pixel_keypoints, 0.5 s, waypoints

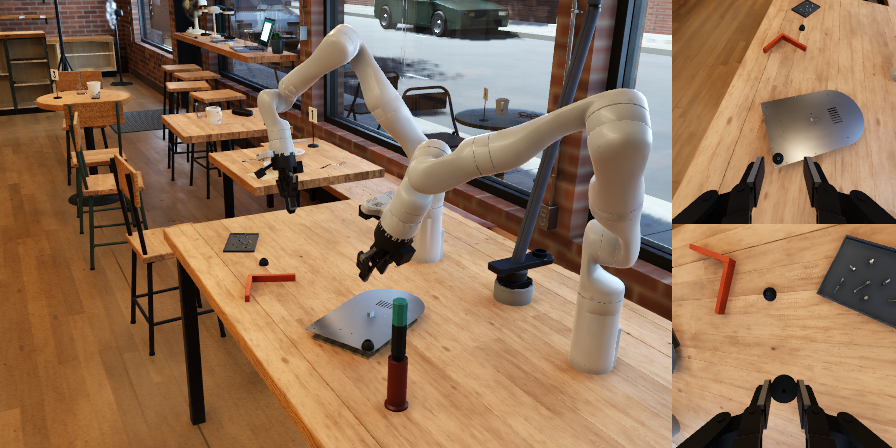R -139 -68 2089, 16 99 4, -41 3 91, 27. L 81 93 1440, -28 63 72, 78 -29 56, 42. Camera 1576, 0 -94 -35

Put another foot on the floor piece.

R437410446449465431446471428 L565509467548509482522520487
